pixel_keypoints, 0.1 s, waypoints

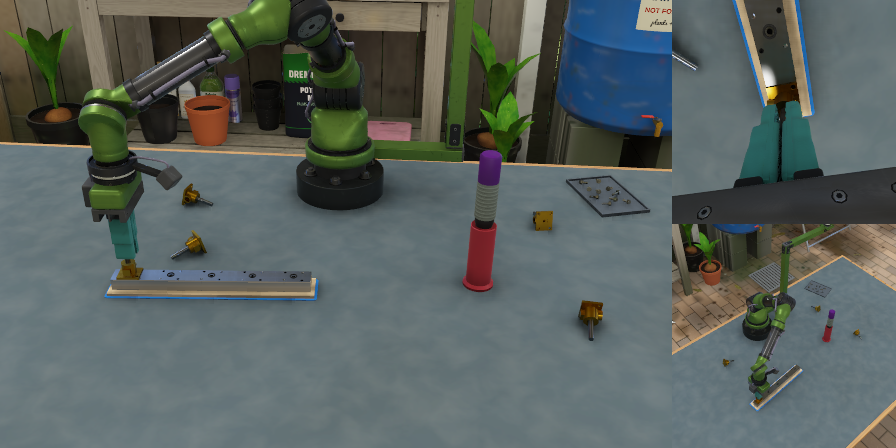R -320 37 1137, 0 86 51, -5 51 -86, 6. Camera 668, -1 -87 -50

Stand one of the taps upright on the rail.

R280434501296527508288549496
